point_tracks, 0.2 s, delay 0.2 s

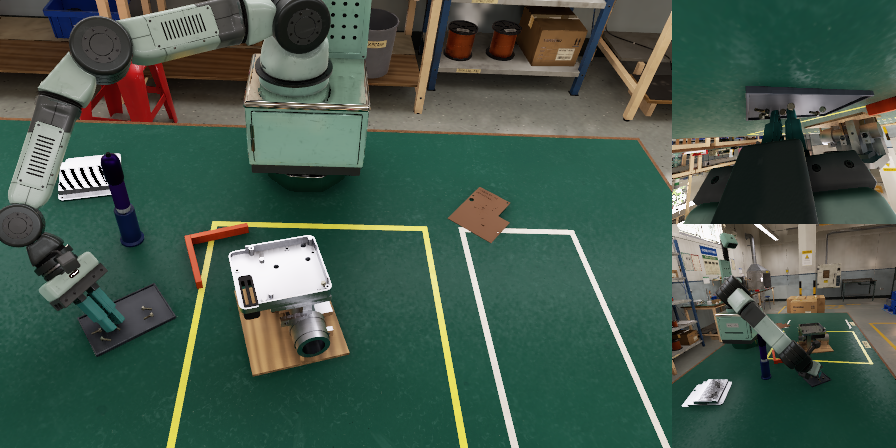R -399 173 1011, 58 77 28, 48 -59 65, 10. Camera 869, 5 -72 -70
0: (63.2, 269.9, 0.978)
1: (104.8, 326.1, 1.001)
2: (117.1, 314.4, 1.021)

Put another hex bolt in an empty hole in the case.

0: (62.3, 268.1, 0.974)
1: (104.8, 323.9, 0.999)
2: (115.8, 313.3, 1.016)
